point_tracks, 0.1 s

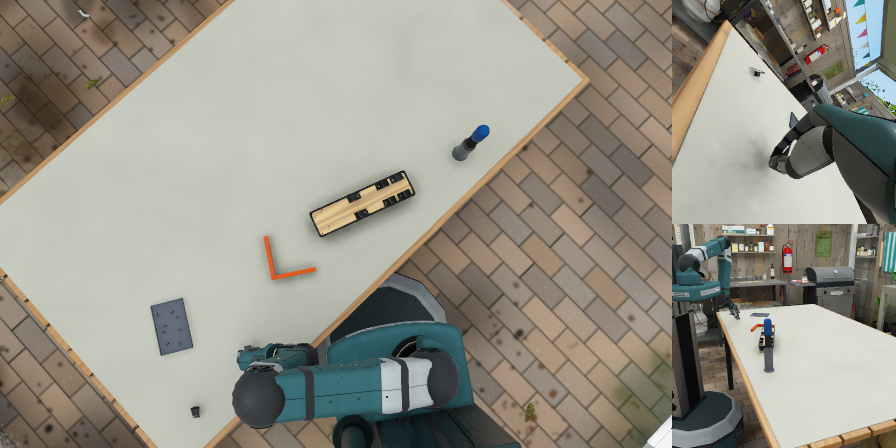R -247 363 1320, -30 -5 95, -94 20 -29, 5, tips 15 33 124, 15 61 125, 7 45 63. Base. Camera 1386, 1 -11 -99
0: (253.8, 365.3, 1.206)
1: (252.4, 349.5, 1.324)
2: (243.8, 351.9, 1.317)
3: (0.015, 0.033, 0.124)
4: (0.015, 0.061, 0.125)
5: (0.007, 0.045, 0.063)
base: (0.000, 0.000, 0.000)

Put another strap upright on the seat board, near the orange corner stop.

0: (254.0, 361.1, 1.206)
1: (250.8, 349.9, 1.323)
2: (243.7, 351.1, 1.316)
3: (0.016, 0.043, 0.121)
4: (0.017, 0.052, 0.122)
5: (0.006, 0.044, 0.063)
